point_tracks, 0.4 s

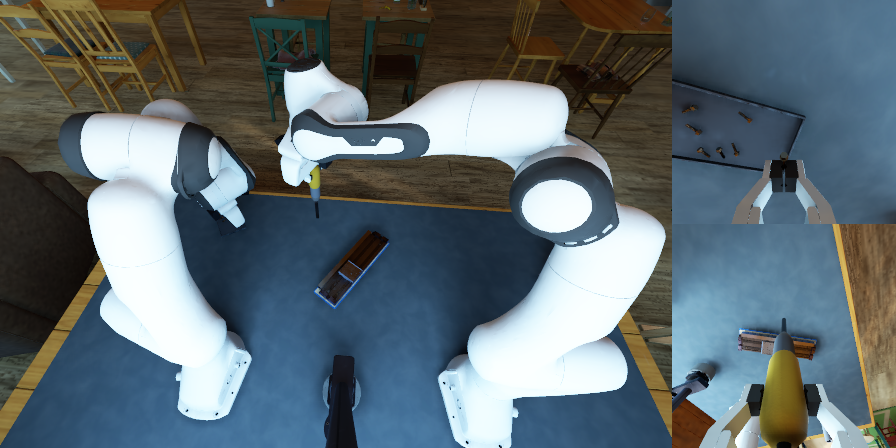R -62 -142 782, 1 59 81, 50 -70 51, 34. L -386 -24 1057, 14 59 80, 70 51 -50, 2. Camera 904, 0 -59 -81
0: (308.9, 133.7, 0.685)
1: (306.8, 176.9, 0.768)
2: (317.6, 164.8, 0.795)
10: (215.1, 194.8, 0.961)
11: (231.9, 218.0, 1.052)
12: (228.8, 215.0, 1.062)

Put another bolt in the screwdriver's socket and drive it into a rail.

0: (308.9, 133.3, 0.684)
1: (310.3, 172.7, 0.776)
2: (314.3, 168.3, 0.786)
10: (226.5, 196.8, 0.950)
11: (253.3, 218.0, 1.021)
12: (252.3, 215.2, 1.036)
